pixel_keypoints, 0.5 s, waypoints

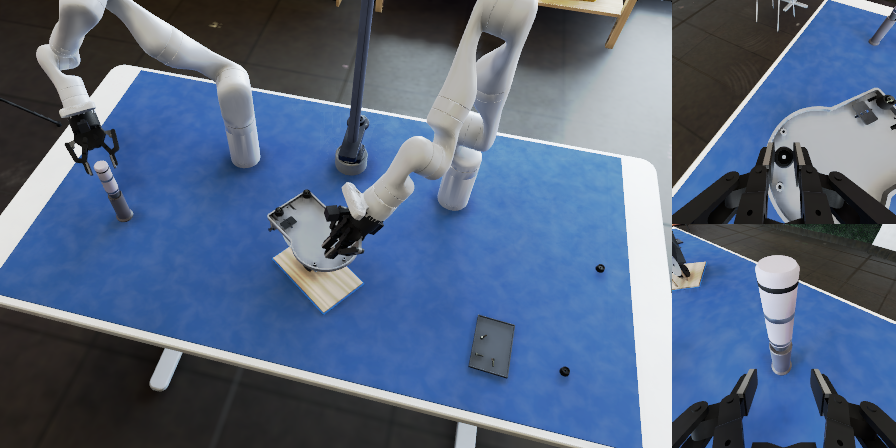R -654 -164 1542, 32 94 12, -90 34 -27, 58. L -8 51 1276, -60 59 53, -28 -78 56, 21. Camera 1309, 2 -59 -81

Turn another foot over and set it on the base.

R250349500280404500252417500 L517493504484534500487544509
